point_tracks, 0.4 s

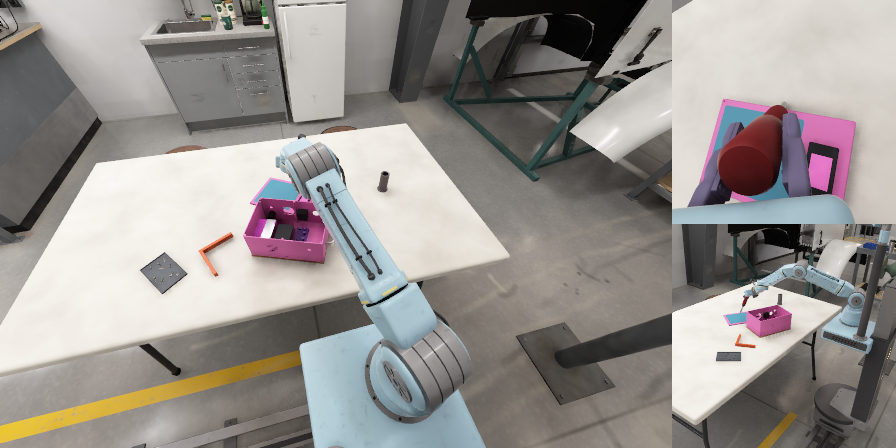R -154 -246 1015, -6 -19 98, 100 3 6, 34. Base. Camera 1561, 0 -63 -78
0: (294.2, 161.0, 0.898)
1: (290.6, 162.5, 1.014)
2: (304.0, 163.0, 1.017)
base: (0.000, 0.000, 0.000)

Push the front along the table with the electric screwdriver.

0: (293.6, 152.4, 0.878)
1: (294.1, 154.9, 0.995)
2: (299.2, 155.2, 0.996)
